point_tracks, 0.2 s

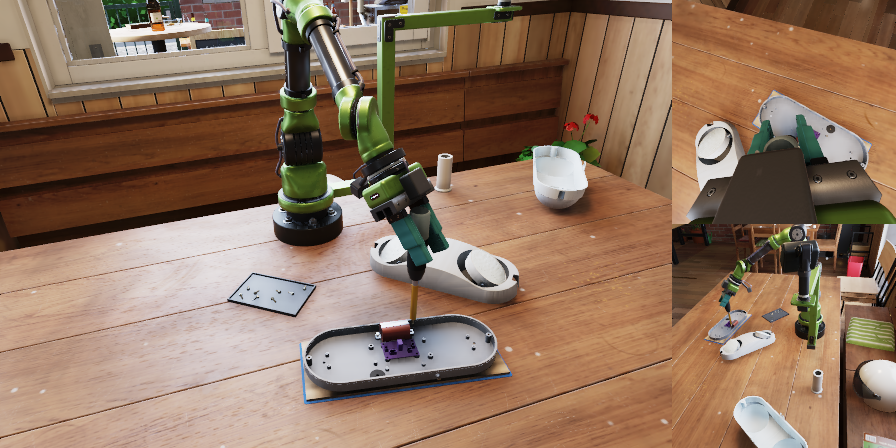R 138 38 675, 48 88 2, -68 38 -63, 35. Camera 556, -5 -87 -49
0: (390.1, 176.9, 0.673)
1: (438.5, 241.2, 0.692)
2: (418.2, 256.6, 0.657)

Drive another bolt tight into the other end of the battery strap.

0: (390.1, 183.2, 0.677)
1: (431.9, 251.7, 0.686)
2: (424.5, 257.4, 0.673)
